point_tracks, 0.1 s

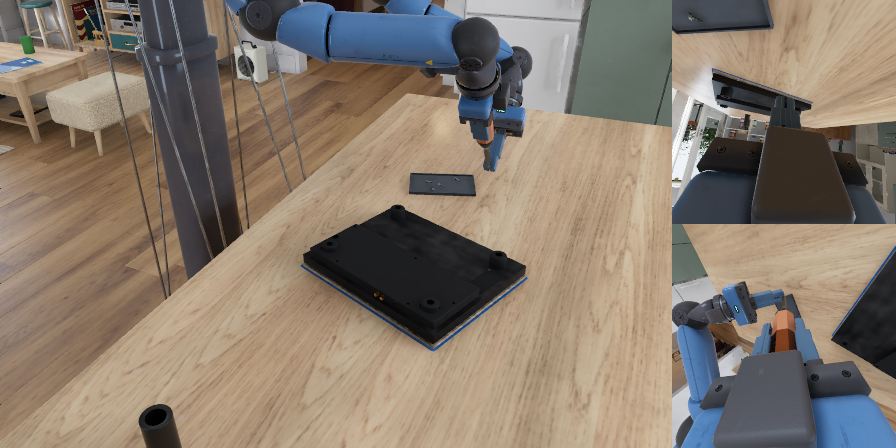R 268 -180 1056, 29 38 88, -31 91 -29, 31. L 321 -125 1213, -26 96 -12, 90 19 -38, 2. Base. Camera 638, -4 -85 -52
0: (477.9, 84.5, 0.950)
1: (486.1, 111.4, 1.063)
2: (479.4, 135.7, 1.048)
10: (502.2, 109.1, 1.227)
11: (494.6, 163.9, 1.209)
12: (484.1, 162.3, 1.217)
base: (0.000, 0.000, 0.000)

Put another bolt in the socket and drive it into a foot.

0: (478.0, 86.4, 0.956)
1: (484.2, 120.2, 1.064)
2: (481.6, 129.6, 1.058)
10: (502.2, 108.7, 1.228)
11: (494.2, 163.4, 1.210)
12: (484.5, 161.9, 1.217)
